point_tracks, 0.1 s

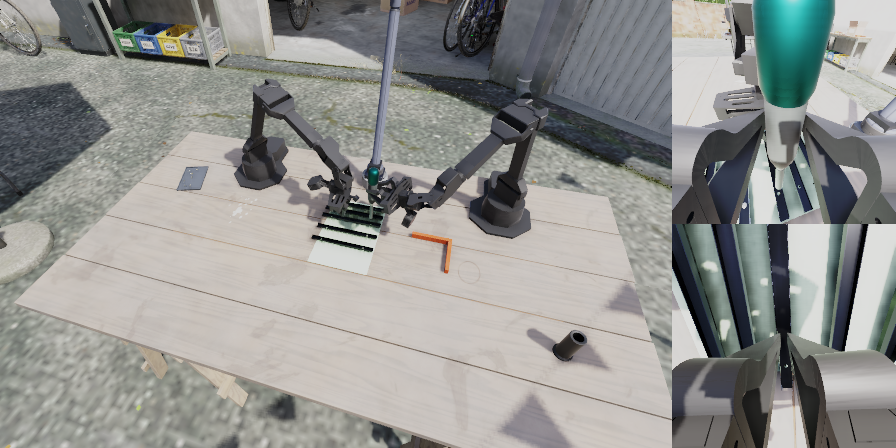R 21 -38 1239, 3 68 73, -29 70 -65, 6. L 114 -109 1118, -78 -22 59, 58 -61 54, 29. Camera 1683, -3 -68 -73
0: (340.3, 186.4, 1.152)
1: (342.0, 209.7, 1.248)
2: (339.9, 214.8, 1.231)
10: (404.9, 194.9, 1.048)
11: (375.0, 184.3, 1.131)
12: (366.9, 192.9, 1.105)

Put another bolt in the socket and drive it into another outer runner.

0: (340.2, 187.4, 1.155)
1: (341.9, 210.6, 1.251)
2: (339.8, 215.7, 1.234)
10: (404.8, 196.7, 1.053)
11: (374.3, 186.8, 1.134)
12: (367.9, 193.6, 1.113)
